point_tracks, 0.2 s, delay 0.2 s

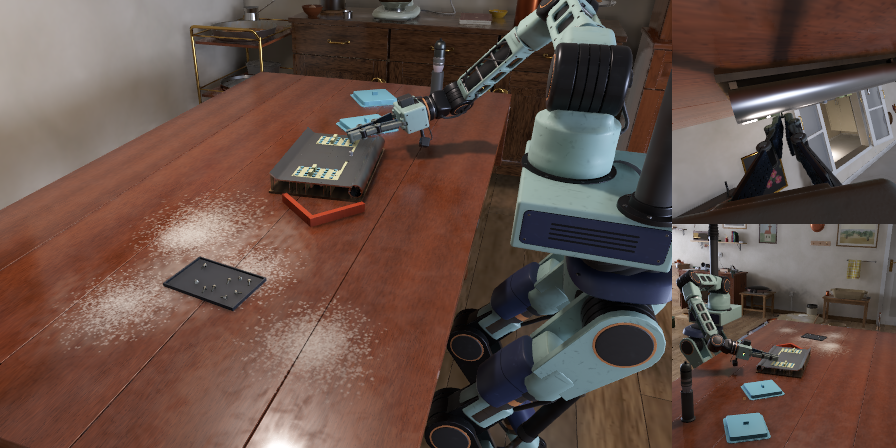R 50 -231 1411, -94 34 -3, 20 48 -86, 6. Base. Camera 554, 0 -87 -49
0: (398.2, 117.6, 1.414)
1: (353.2, 131.3, 1.422)
2: (355.5, 134.8, 1.400)
base: (0.000, 0.000, 0.000)

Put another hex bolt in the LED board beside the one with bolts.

0: (398.4, 117.8, 1.415)
1: (353.8, 132.2, 1.419)
2: (355.7, 134.9, 1.402)
